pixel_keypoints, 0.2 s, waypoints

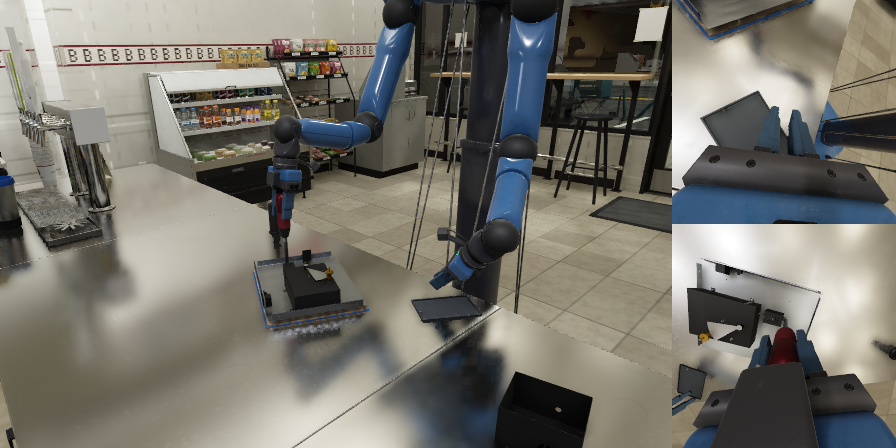R -148 -30 1238, -9 97 23, -65 -23 72, 36. L 258 142 1140, -43 52 74, 55 -50 67, 16. Base. Camera 597, -3 -94 -35

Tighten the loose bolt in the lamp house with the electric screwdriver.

R448417499448483509444481489 L631550500603576500598589500 B500500500
